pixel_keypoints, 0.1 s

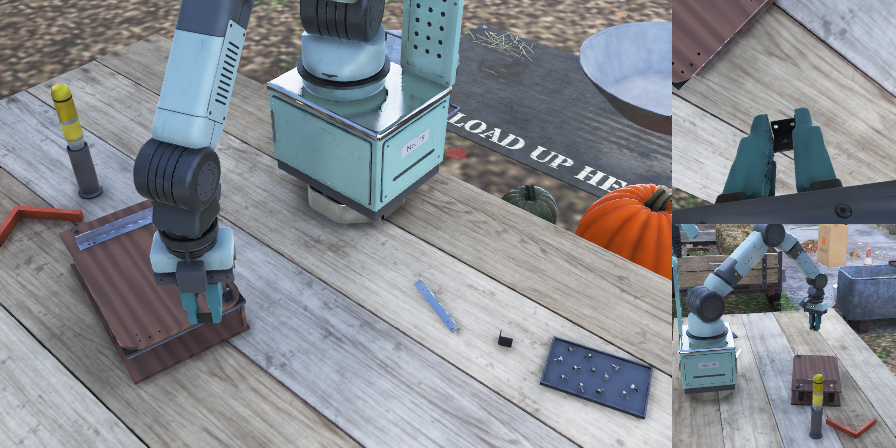R -172 112 931, 1 75 66, 100 -5 4, 19. Camera 871, -1 -75 -66

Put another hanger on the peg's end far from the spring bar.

R321517521330613522344618516
